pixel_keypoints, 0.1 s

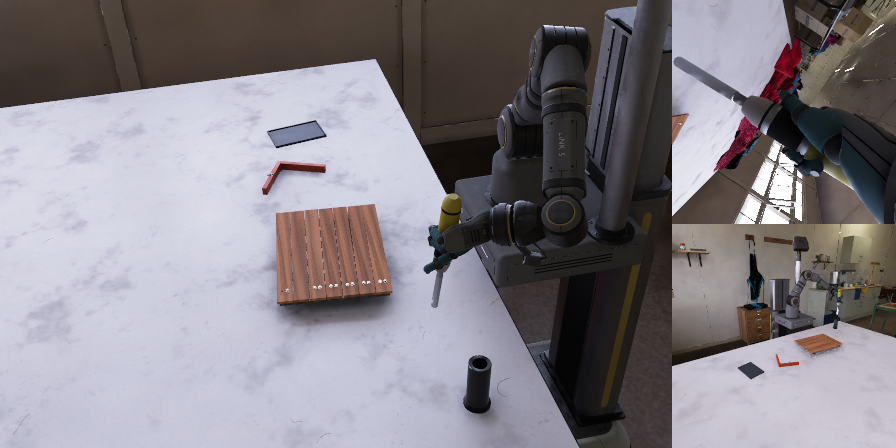R 149 9 1200, -53 -20 82, -82 37 -44, 0, tips 57 80 65, 17 26 62, 4 23 52. Base. Camera 1802, -6 -80 -59

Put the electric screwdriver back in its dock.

R673536482618515481610523480t498500501i500499495m500504497 B500500500
